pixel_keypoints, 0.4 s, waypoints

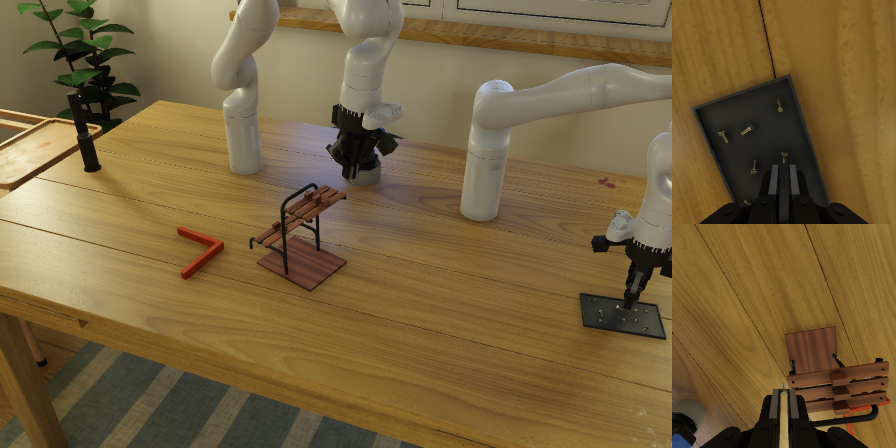R 30 -112 1168, -9 75 66, -75 38 -54, 6. L 577 144 1150, 1 82 57, 55 -48 69, 7. Camera 814, -1 -82 -57

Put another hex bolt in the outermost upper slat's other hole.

R515351512508424511501429512 L809535500793601502790614498
